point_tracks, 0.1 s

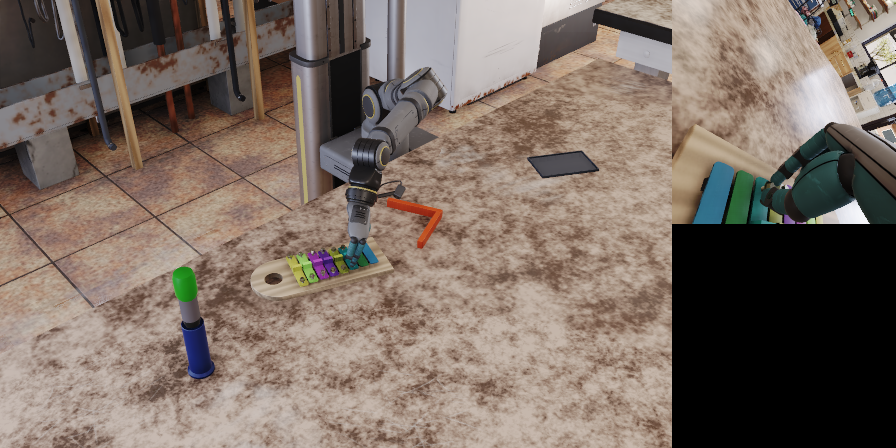R 35 72 1507, -18 82 54, -12 53 -84, 0, tips 14 29 104, 13 48 106, 6 36 60. Base. Camera 967, -3 -82 -58
0: (364.5, 209.5, 1.442)
1: (352.8, 255.5, 1.516)
2: (351.8, 261.2, 1.499)
3: (0.014, 0.029, 0.104)
4: (0.013, 0.048, 0.106)
5: (0.006, 0.036, 0.060)
base: (0.000, 0.000, 0.000)

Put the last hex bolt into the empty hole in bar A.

0: (364.5, 209.6, 1.442)
1: (352.9, 255.2, 1.517)
2: (351.8, 261.6, 1.498)
3: (0.014, 0.027, 0.104)
4: (0.013, 0.050, 0.106)
